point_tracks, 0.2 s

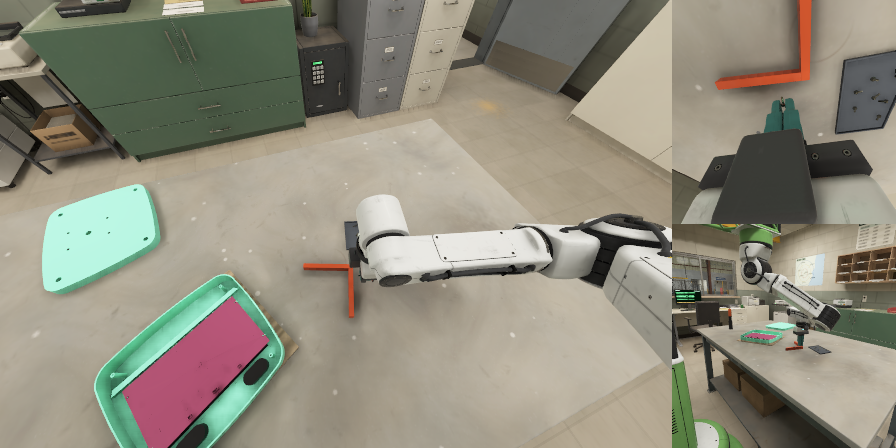R 73 122 561, 0 56 83, -6 -83 55, 6. Base. Head -20 56. Camera 1345, 0 -56 -83
0: (371.5, 250.6, 0.461)
1: (365.6, 278.0, 0.554)
2: (364.2, 267.9, 0.568)
base: (0.000, 0.000, 0.000)
head: (-0.347, 0.979)

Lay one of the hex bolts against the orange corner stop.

0: (370.0, 255.1, 0.461)
1: (363.9, 280.6, 0.555)
2: (363.5, 272.7, 0.566)
